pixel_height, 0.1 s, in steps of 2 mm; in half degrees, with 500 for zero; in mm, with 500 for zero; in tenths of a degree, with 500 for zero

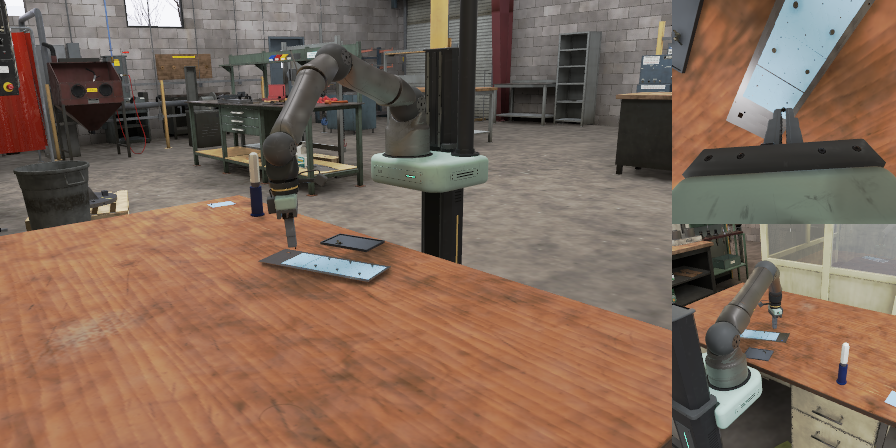R -119 385 1288, 7 100 3, 5 3 -100, 5. Base. Camera 1209, -1 26 97, 100 3 0

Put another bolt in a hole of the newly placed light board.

R290244407498484495499
